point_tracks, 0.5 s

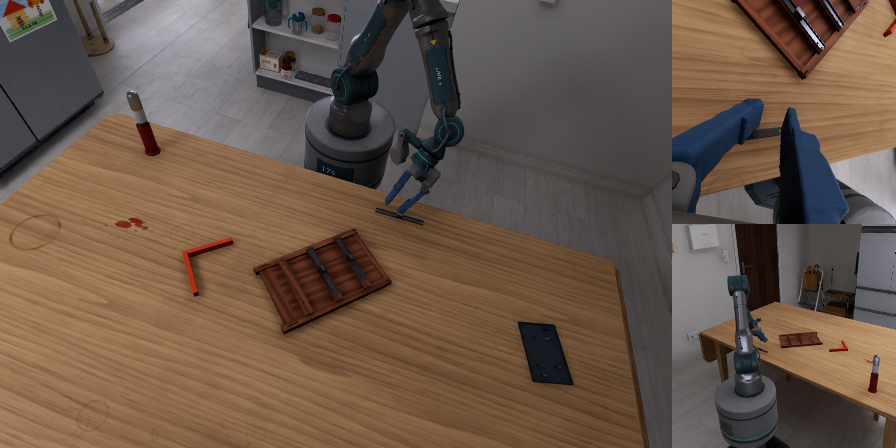R 159 -65 1091, -53 71 46, -76 -64 11, 27. Base. Camera 887, 9 -61 -79
0: (416.6, 168.1, 1.036)
1: (396.5, 205.7, 1.089)
2: (383.9, 195.4, 1.094)
base: (0.000, 0.000, 0.000)

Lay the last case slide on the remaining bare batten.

0: (422.1, 172.8, 1.073)
1: (406.2, 211.0, 1.121)
2: (392.5, 203.6, 1.115)
